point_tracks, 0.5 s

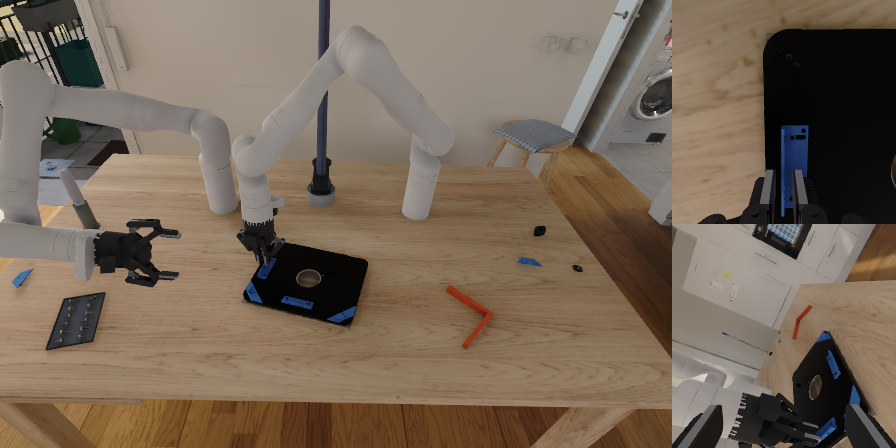R -351 68 799, 98 12 17, -16 96 25, 85. L -199 87 1005, -4 77 64, 96 19 -18, 13. Camera 783, 4 -77 -64
0: (112.7, 248.5, 0.779)
1: (174.0, 231.3, 0.786)
2: (171.5, 276.8, 0.812)
10: (257.8, 221.1, 0.928)
11: (267.7, 256.4, 1.002)
12: (256.4, 253.8, 1.008)

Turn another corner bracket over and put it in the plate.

0: (112.7, 248.5, 0.779)
1: (173.9, 231.3, 0.786)
2: (171.4, 276.8, 0.812)
10: (285.0, 212.7, 0.874)
11: (297.3, 249.3, 0.952)
12: (277.9, 247.9, 0.953)
